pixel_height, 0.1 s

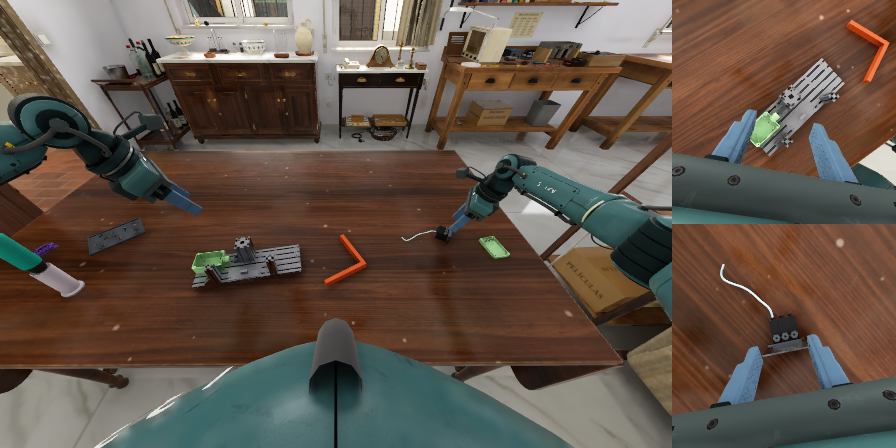R 369 482 491, -25 96 13, 49 1 87, 51. L -314 302 369, 30 90 31, 71 1 -70, 60. Base. Head 0 45. Camera 561, 0 71 71, 100 0 0

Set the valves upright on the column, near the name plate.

R454222074501500500494 B500500500
